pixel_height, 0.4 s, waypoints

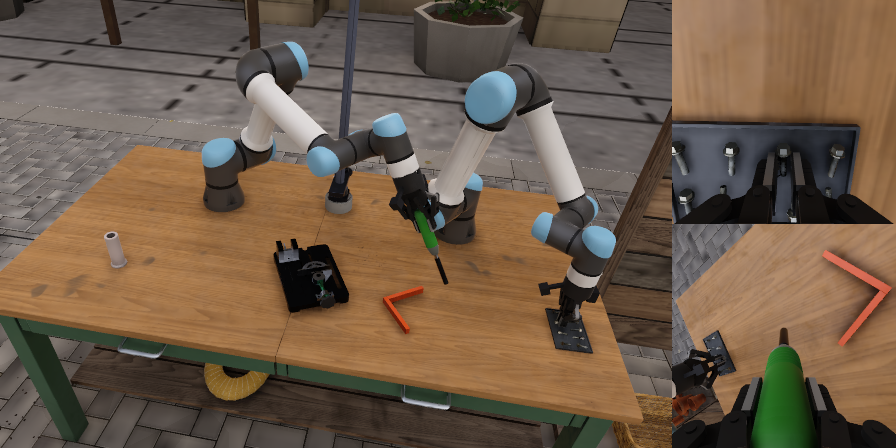R 261 777 1061, 41 87 -29, -70 50 50, 33. L 672 1019 962, -1 100 0, 12 0 99, 10. Camera 1048, 2 60 80, 100 -3 0

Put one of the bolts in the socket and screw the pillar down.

R423222271500500500490 L563317028499499500490
